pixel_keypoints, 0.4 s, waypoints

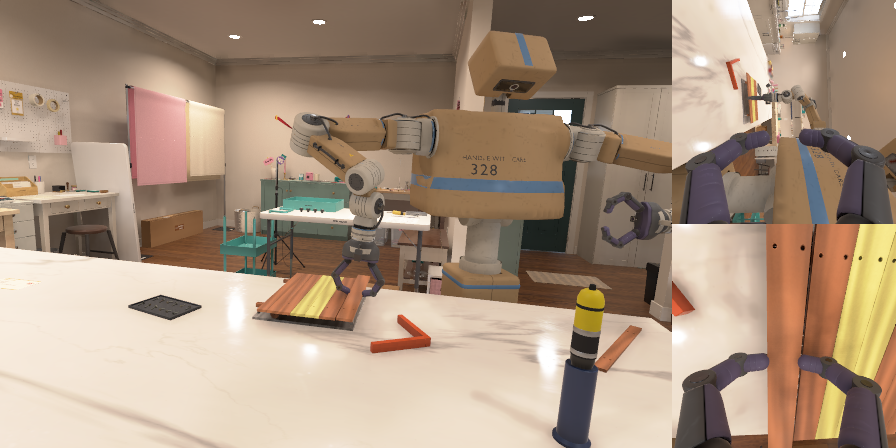R 49 182 1024, -11 98 17, -97 -14 18, 29, tips 0 -23 129, 0 22 131. L 638 -10 965, -99 -2 -10, 4 -99 -16, 30, tips 0 24 130, 0 -23 131. Base. Camera 378, 4 -99 -16

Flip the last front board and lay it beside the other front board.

R522540505523610506510606503t500504498i500493497 L810494500766475499763510500t500500499i500500500 B500500500
